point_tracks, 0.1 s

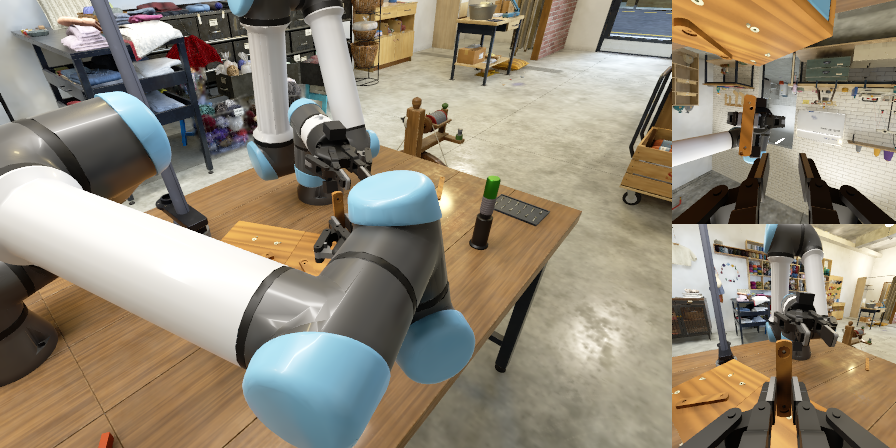R 12 3 599, -28 -40 87, 95 -20 22, 15. L 30 -83 667, 37 59 -71, 93 -17 34, 32. Camera 619, -3 -82 -57
0: (370.7, 262.2, 0.494)
1: (332.4, 227.5, 0.595)
2: (353.3, 223.0, 0.603)
10: (328.1, 145.2, 0.752)
11: (365.6, 174.0, 0.675)
12: (338.7, 177.8, 0.658)

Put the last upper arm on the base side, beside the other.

0: (370.7, 245.9, 0.493)
1: (338.0, 228.4, 0.604)
2: (350.1, 225.6, 0.608)
10: (343.6, 136.8, 0.753)
11: (387.1, 169.5, 0.693)
12: (363.6, 172.7, 0.668)
